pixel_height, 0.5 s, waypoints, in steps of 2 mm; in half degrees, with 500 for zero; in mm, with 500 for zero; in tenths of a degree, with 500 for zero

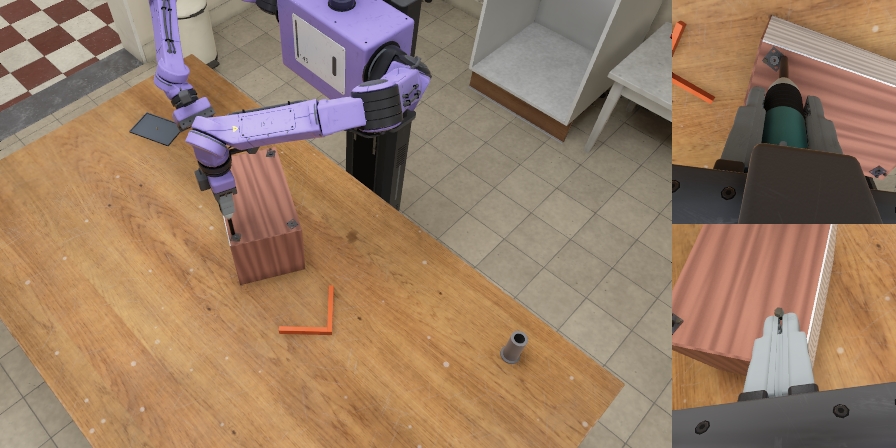R -323 1125 1058, 47 60 -64, -81 1 -59, 2. L -253 1056 825, 0 100 -1, -41 1 91, 31. Base. Camera 2122, 0 81 59, 100 0 0

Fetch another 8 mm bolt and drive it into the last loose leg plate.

R215151499498500499499 L224203530501500500469 B500500500
